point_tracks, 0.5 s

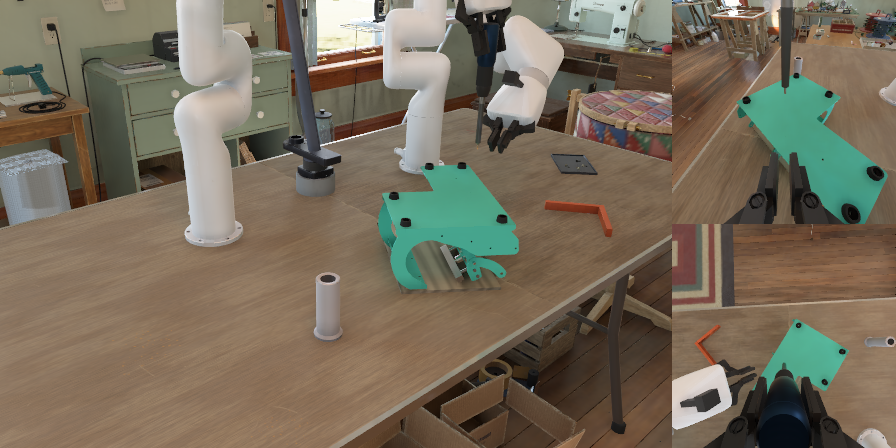R 271 -328 1113, 21 97 16, -80 26 -54, 34. L 336 -174 1283, -50 77 -39, -81 -26 52, 11. Camera 616, 0 -90 -43
0: (475.8, -30.6, 1.094)
1: (497.6, 37.2, 1.128)
2: (477.1, 40.3, 1.099)
10: (520.9, 97.8, 1.331)
11: (491.6, 137.0, 1.292)
12: (505.9, 139.8, 1.275)

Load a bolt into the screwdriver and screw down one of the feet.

0: (497.5, -9.9, 1.032)
1: (516.9, 61.8, 1.061)
2: (501.5, 64.7, 1.040)
10: (533.2, 90.2, 1.406)
11: (514.2, 137.5, 1.386)
12: (528.5, 139.4, 1.374)
